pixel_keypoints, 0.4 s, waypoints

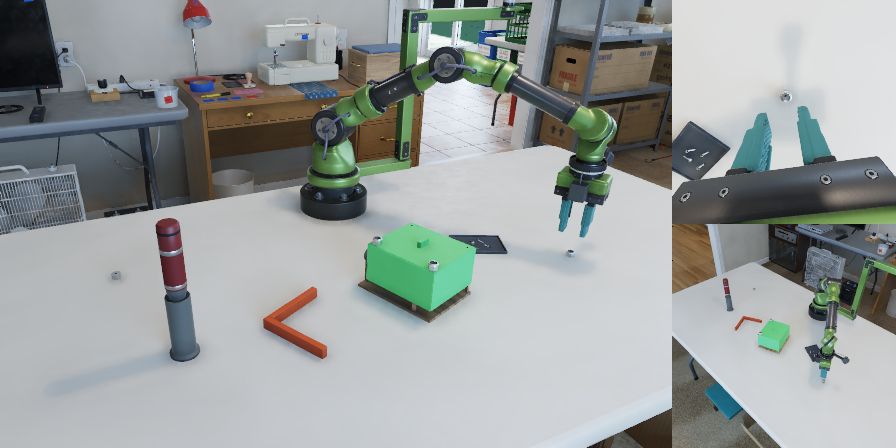R 499 7 1155, 2 88 48, 81 27 -52, 32. Camera 581, 1 -90 -44

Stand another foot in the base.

R748433518724506512750516513
